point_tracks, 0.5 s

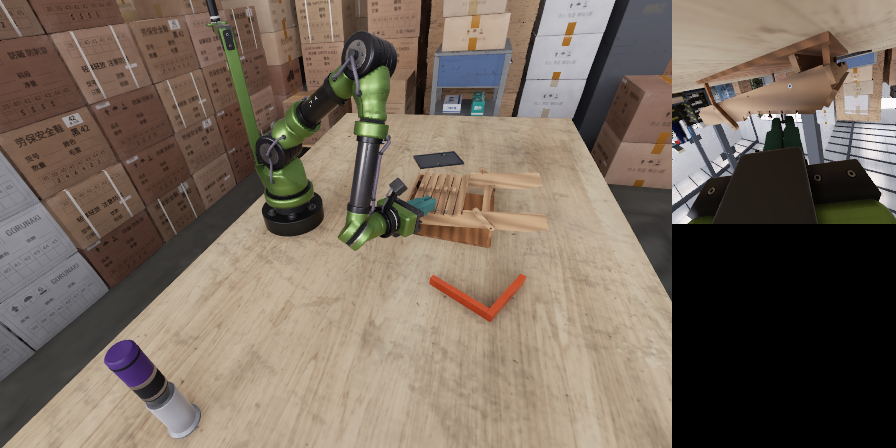R 215 -47 723, 81 -30 51, -59 -46 67, 6. Camera 504, -10 -80 -60
0: (390.0, 217.4, 0.662)
1: (431.2, 205.1, 0.714)
2: (422.4, 200.5, 0.732)

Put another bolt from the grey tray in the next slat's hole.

0: (389.4, 217.1, 0.661)
1: (429.8, 203.9, 0.714)
2: (423.0, 200.3, 0.728)
